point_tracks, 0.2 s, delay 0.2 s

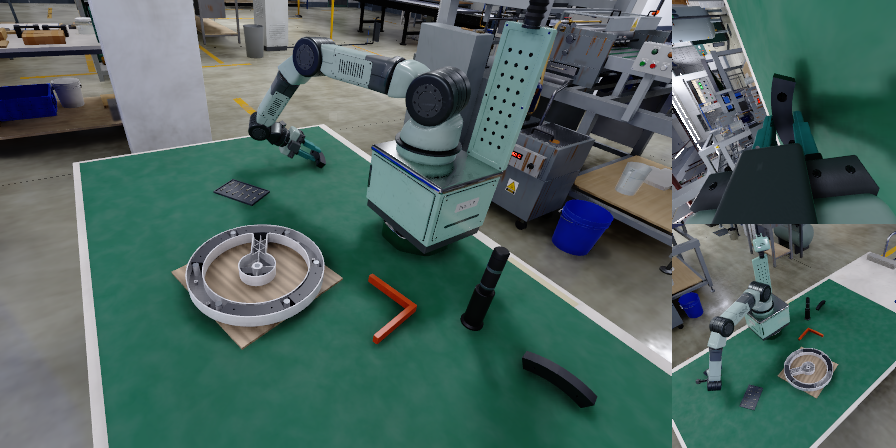R -79 -258 1339, 79 31 52, -54 76 37, 27. Camera 616, 6 -81 -58
0: (285.3, 138.4, 1.276)
1: (316.9, 147.3, 1.330)
2: (310.2, 157.9, 1.347)

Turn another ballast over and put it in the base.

0: (281.4, 145.3, 1.285)
1: (313.1, 151.7, 1.335)
2: (311.1, 156.5, 1.345)
